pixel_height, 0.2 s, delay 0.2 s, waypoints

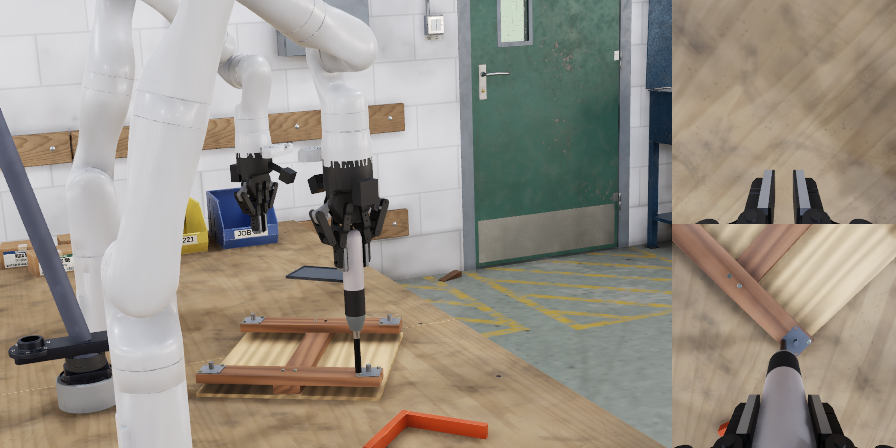R 6 349 1411, 0 100 1, 82 -1 57, 32. L -184 403 1959, 0 100 1, -51 1 -86, 12. Camera 584, -1 21 98, 100 5 0

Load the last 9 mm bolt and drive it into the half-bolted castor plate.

R351256229500499500468 L258219181
